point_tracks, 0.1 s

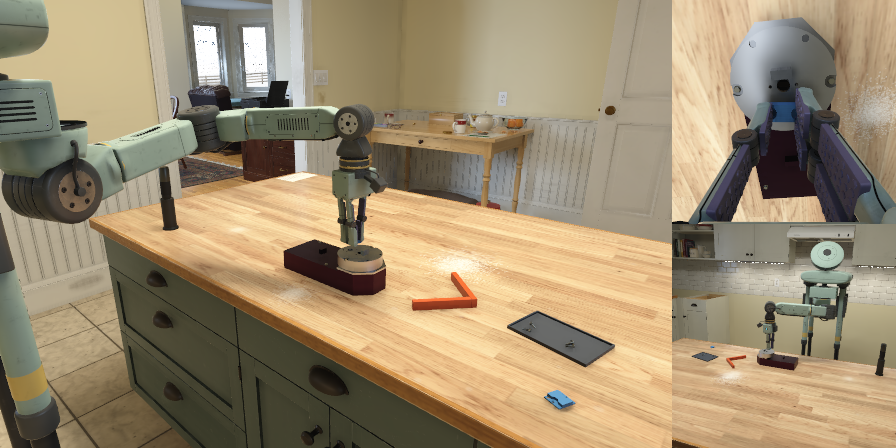R 40 24 1017, 1 95 32, -75 22 -62, 19. Base. Camera 1222, -1 -95 -32
0: (353.3, 180.9, 0.978)
1: (359.6, 231.7, 1.029)
2: (346.8, 235.9, 1.005)
base: (0.000, 0.000, 0.000)

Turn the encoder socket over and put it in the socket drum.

0: (357.6, 183.1, 0.971)
1: (360.4, 235.1, 1.017)
2: (354.4, 237.5, 1.003)
